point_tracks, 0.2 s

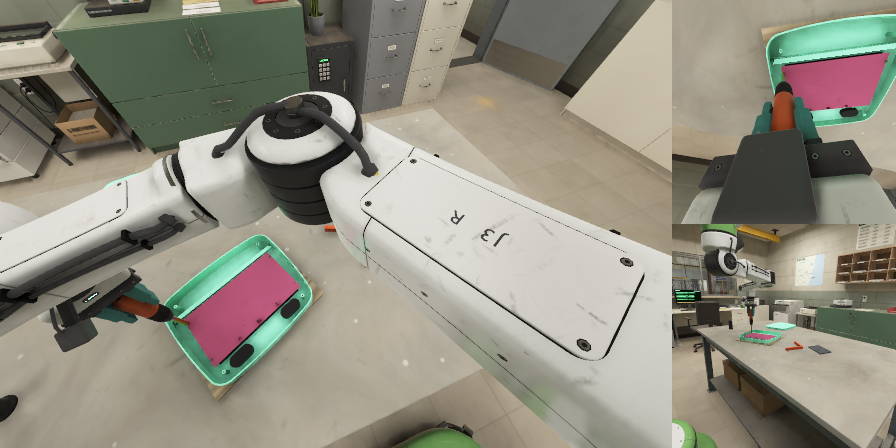R -355 148 413, 1 56 83, 64 -64 43, 30. Base. Head -20 56. Camera 1379, 0 -56 -83
0: (75.0, 281.6, 0.313)
1: (123.6, 316.2, 0.402)
2: (151.6, 294.4, 0.423)
base: (0.000, 0.000, 0.000)
head: (-0.347, 0.979)

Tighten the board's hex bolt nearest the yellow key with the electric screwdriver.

0: (65.8, 277.1, 0.304)
1: (126.0, 307.0, 0.398)
2: (137.9, 297.9, 0.407)
